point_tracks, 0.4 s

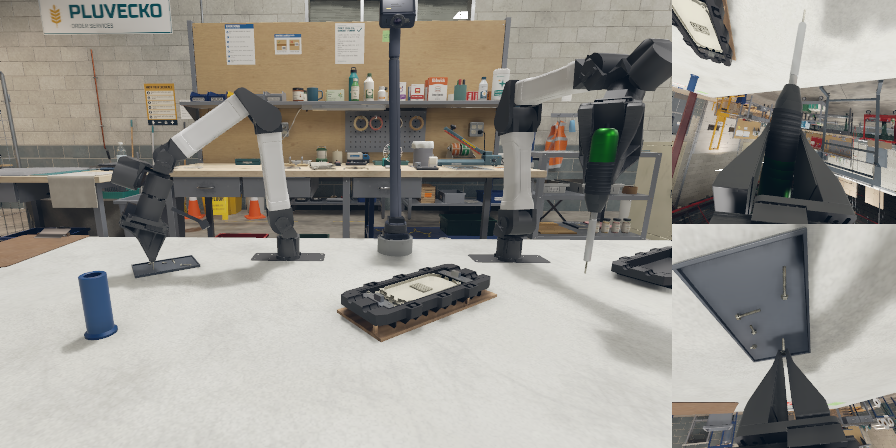R -450 81 896, -34 94 -1, 54 19 -82, 6. L 435 -78 600, -57 68 -45, 71 15 -68, 35. Camera 312, 0 -98 -22
0: (169.0, 210.0, 0.897)
1: (151.6, 254.4, 0.907)
2: (153.0, 257.2, 0.886)
10: (614.8, 134.3, 0.654)
11: (619.2, 176.9, 0.581)
12: (578.7, 174.9, 0.619)

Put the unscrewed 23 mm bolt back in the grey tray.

0: (163.0, 209.9, 0.891)
1: (151.1, 255.7, 0.906)
2: (152.1, 257.9, 0.890)
10: (614.9, 134.3, 0.654)
11: (615.2, 176.8, 0.585)
12: (582.3, 175.1, 0.615)
